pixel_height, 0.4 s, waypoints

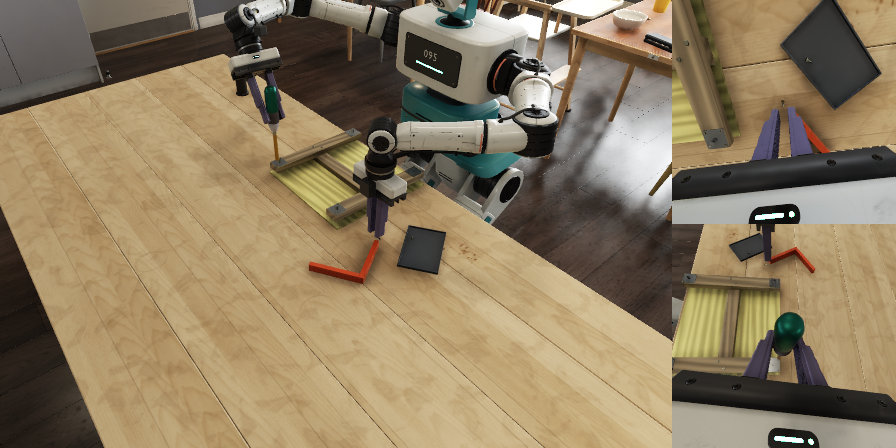R -166 636 1170, 32 78 -54, -86 0 -51, 32. L 93 794 903, 0 100 0, 62 0 -78, 14. Base. Camera 839, 0 65 76, 100 1 0

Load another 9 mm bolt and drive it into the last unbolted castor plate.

R273115205500500500468 L375228045 B500500500
